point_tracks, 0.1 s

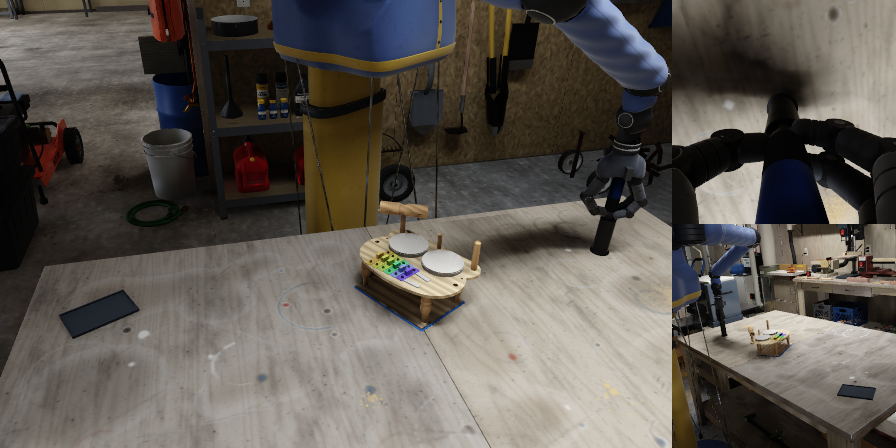R 705 -23 1410, 3 86 50, 100 -1 -6, 11, tips 0 -19 157, 15 15 159, -15 13 159. Base. Camera 793, 0 -87 -50
0: (618.7, 171.8, 1.349)
1: (602.1, 214.2, 1.411)
2: (614.3, 214.1, 1.409)
3: (0.000, -0.019, 0.157)
4: (0.015, 0.015, 0.159)
5: (-0.015, 0.013, 0.159)
base: (0.000, 0.000, 0.000)

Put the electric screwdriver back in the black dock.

0: (618.6, 172.5, 1.351)
1: (604.0, 214.8, 1.412)
2: (612.1, 214.8, 1.410)
3: (0.000, -0.004, 0.148)
4: (0.015, 0.001, 0.150)
5: (-0.015, 0.004, 0.156)
